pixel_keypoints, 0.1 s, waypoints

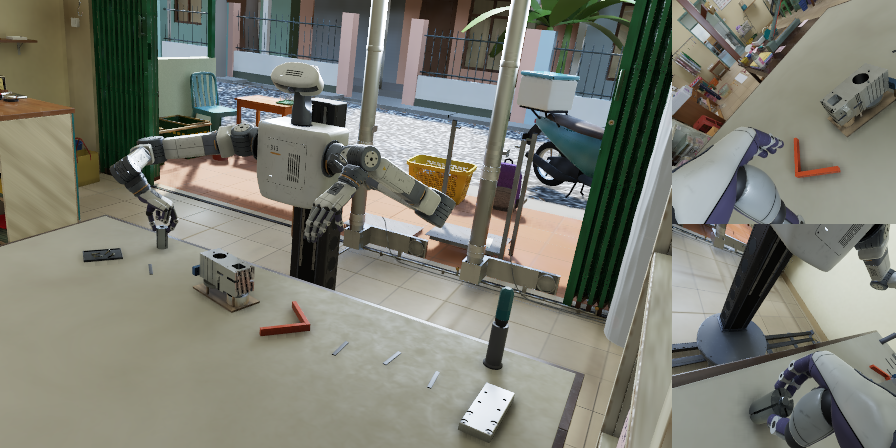R -575 12 1924, -8 94 34, 99 3 16, 28, tips 16 25 124, 25 68 125, 6 69 125, -10 43 56, -22 42 51. L -30 20 1554, -8 94 34, 74 -17 66, 96, tips 15 12 123, 21 -106 124, 4 -106 125, -13 -107 122, -28 -104 102. Base. Camera 778, 9 -94 -34

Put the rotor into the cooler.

R326443496321496497332495496t504534486i497481494m499482493r500500500l500500500 L491446500504504500471516499
